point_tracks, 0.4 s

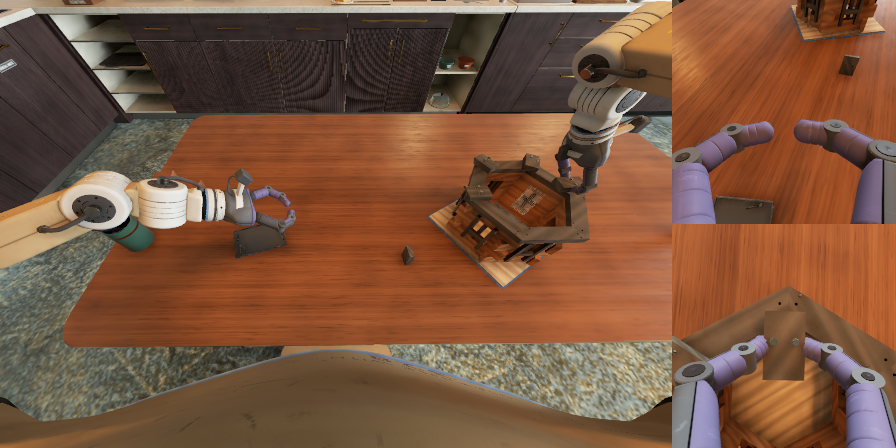R 556 -100 531, 50 48 72, 2 82 -57, 21, tips 0 -19 144, 0 19 145. L -100 -36 516, 79 -1 61, 41 75 -52, 15, tips 0 16 130, 0 -15 131. Base. Head 0 55. Camera 584, 0 -57 -82
0: (584.7, 143.7, 0.445)
1: (564.5, 174.8, 0.543)
2: (575.0, 187.1, 0.520)
3: (0.000, -0.019, 0.144)
4: (0.000, 0.019, 0.145)
10: (236.2, 205.1, 0.442)
11: (293.8, 212.7, 0.507)
12: (289.1, 202.0, 0.525)
13: (0.000, 0.016, 0.130)
14: (0.000, -0.015, 0.131)
base: (0.000, 0.000, 0.000)
head: (0.000, 0.961)

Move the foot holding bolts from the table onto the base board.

0: (589.3, 143.6, 0.445)
1: (569.6, 177.2, 0.539)
2: (576.3, 184.9, 0.524)
3: (0.000, 0.004, 0.133)
4: (0.000, -0.016, 0.126)
10: (236.1, 205.2, 0.442)
11: (293.8, 212.7, 0.507)
12: (289.1, 202.1, 0.525)
13: (0.000, 0.016, 0.129)
head: (0.001, 0.961)
